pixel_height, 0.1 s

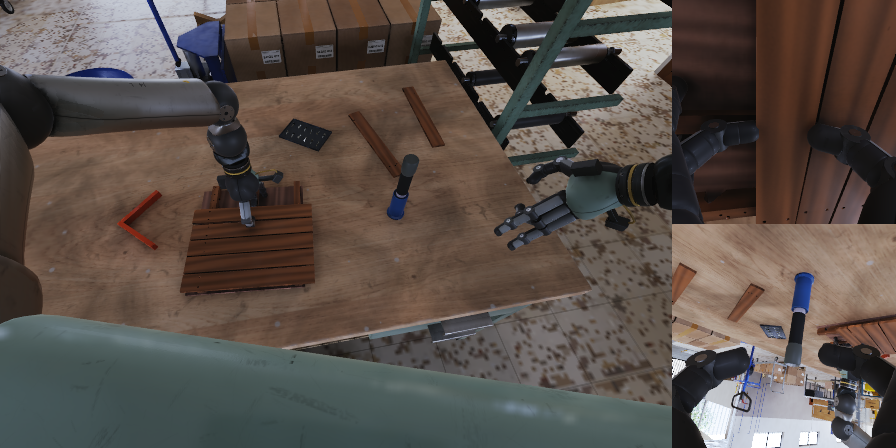R 349 451 337, -45 76 47, -52 21 -83, 48, tips 0 -34 129, 23 99 132, 0 32 131, -23 99 132. L -218 660 429, 2 99 -16, 8 -16 -98, 33, tips 0 26 129, 23 -78 145, 0 -24 131, -23 -78 145. Base. Camera 693, 0 86 52, 100 0 0

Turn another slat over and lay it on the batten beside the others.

R521193243t500500500i500503497m500500500r500504496 L252213032500500500485t500498499i500499500m500505499r500500501
